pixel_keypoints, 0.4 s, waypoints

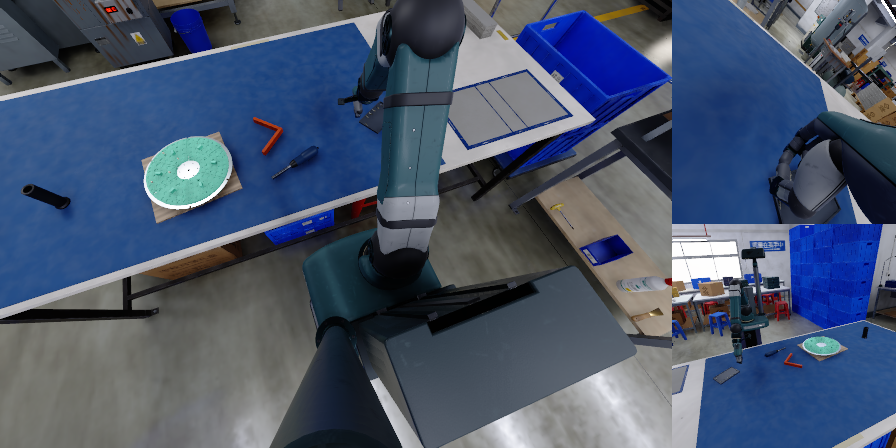R 79 -422 856, -1 35 94, -4 -93 35, 0, tips 18 41 106, 19 54 107, 6 45 63. Base. Camera 707, 0 -36 -93

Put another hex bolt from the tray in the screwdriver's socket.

R493301482493347486492340485t500503499i500497498m500499501 B500500500
